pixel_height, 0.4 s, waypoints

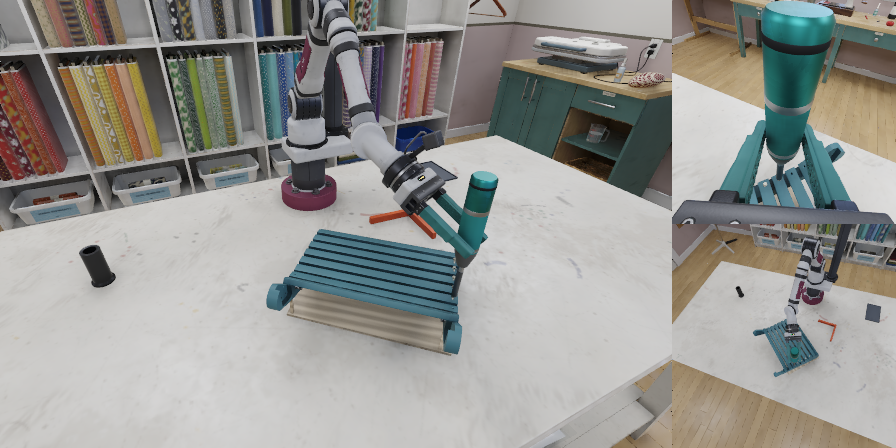R 215 342 453, 65 46 -60, -68 0 -73, 38. Camera 564, 0 56 83, 100 0 0

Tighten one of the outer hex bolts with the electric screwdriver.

R471243220500500500462
